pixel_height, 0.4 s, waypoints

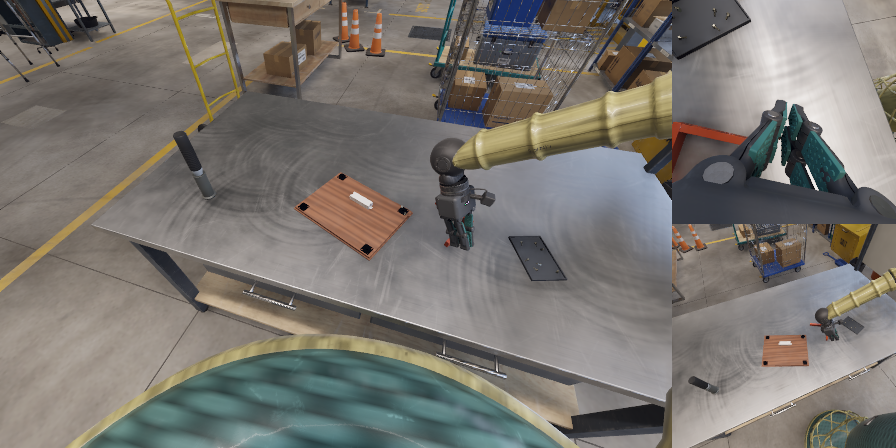R 331 582 429, 31 87 -37, -77 0 -64, 6. Camera 664, 0 77 64, 100 0 0

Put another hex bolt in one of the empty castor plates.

R399244076539518527494
